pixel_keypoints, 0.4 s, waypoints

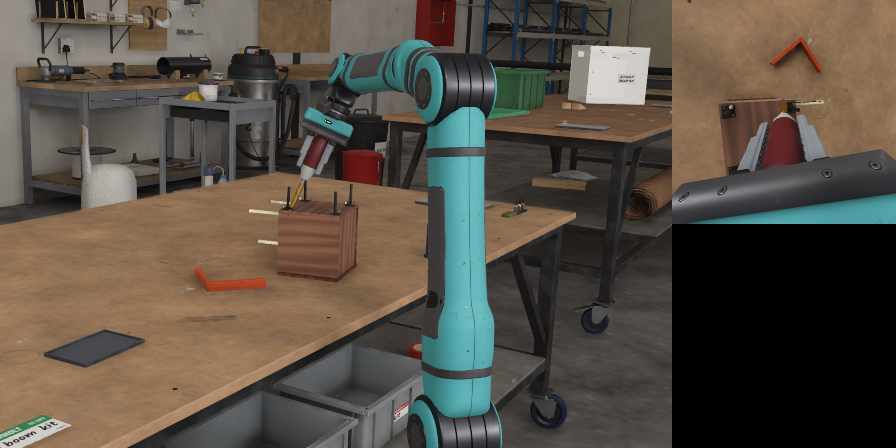R -60 -133 2017, -41 91 5, -91 -41 3, 35. Base. Camera 555, 3 -98 -21

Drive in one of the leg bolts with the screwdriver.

R491329499477405501469400500 B500500500
